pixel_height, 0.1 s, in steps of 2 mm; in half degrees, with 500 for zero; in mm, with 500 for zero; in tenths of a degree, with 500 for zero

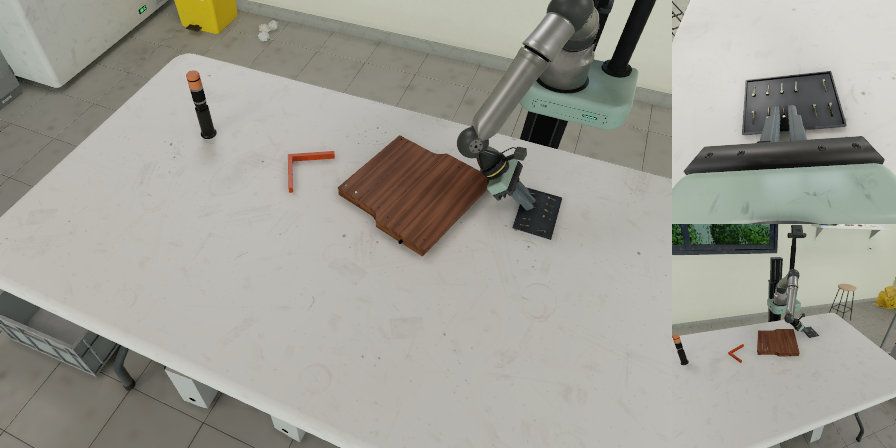R 463 1071 939, 69 64 -33, -43 1 -90, 12. Base. Camera 1849, -2 77 63, 100 3 0

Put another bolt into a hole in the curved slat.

R527202388500500500500
